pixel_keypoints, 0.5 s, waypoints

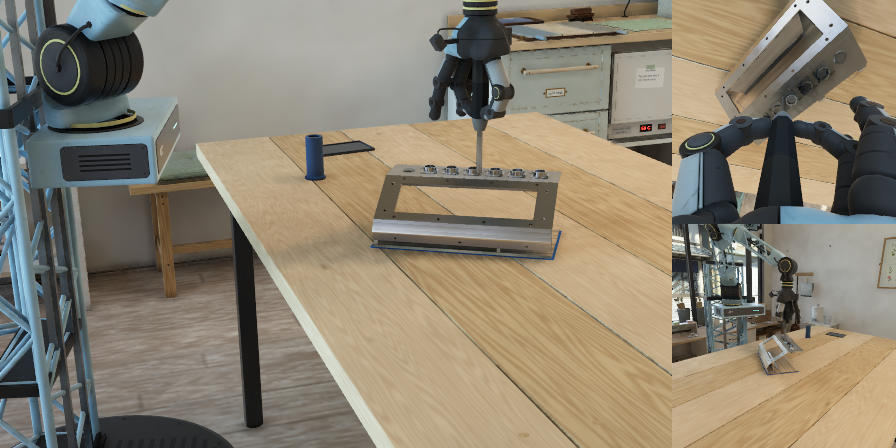R 253 -192 1759, 3 96 29, -47 -25 85, 21, tips 0 -26 158, 30 94 176, 0 19 159, -30 95 176. Camera 579, -3 -95 -31

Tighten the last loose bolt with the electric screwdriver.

R642239501645342504637339497t500513494i500500500m500481490r500500500
